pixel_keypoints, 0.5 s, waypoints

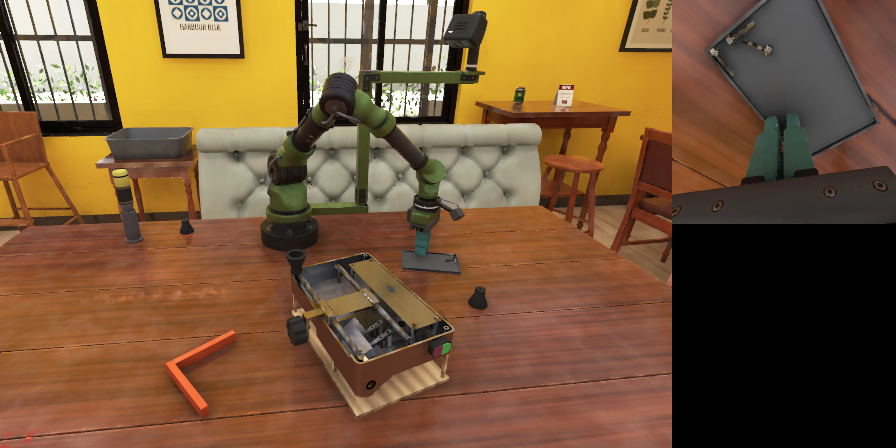R 234 70 1094, -1 91 41, -54 34 -77, 9. Camera 535, 1 -91 -42

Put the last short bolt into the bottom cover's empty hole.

R590479488587537491582545485
